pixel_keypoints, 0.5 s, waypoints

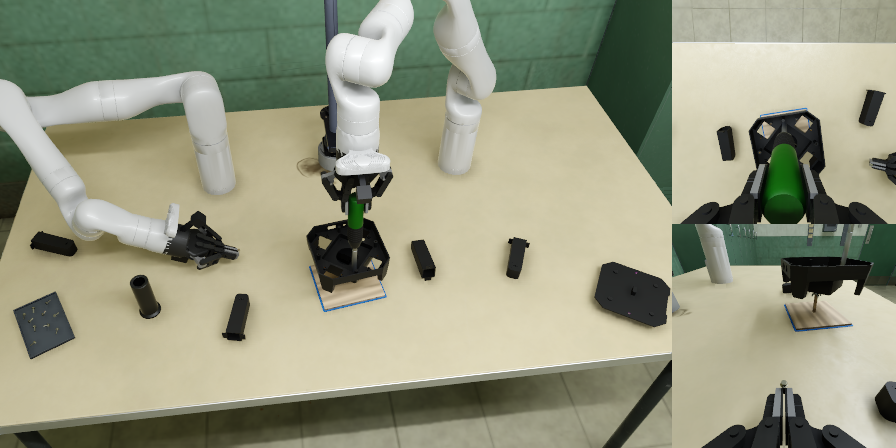R -255 66 1406, 88 24 41, 11 73 -68, 2. L 39 -42 1145, 1 68 73, -99 9 -8, 31. Camera 1121, -1 -68 -73

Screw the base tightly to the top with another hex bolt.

R342523500392537498392544502 L520394499514467500524464499
